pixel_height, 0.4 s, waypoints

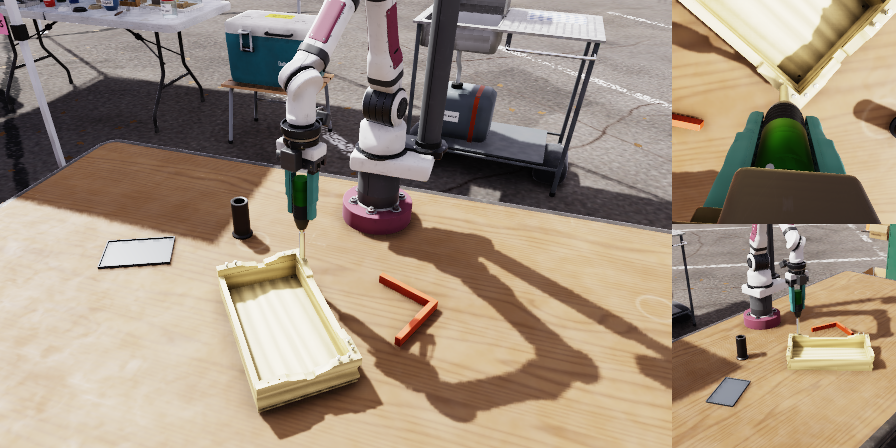R -54 510 800, -1 100 -1, -85 0 53, 33. Camera 688, 1 56 83, 100 -2 0

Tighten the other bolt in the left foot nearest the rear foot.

R301210175500500500467
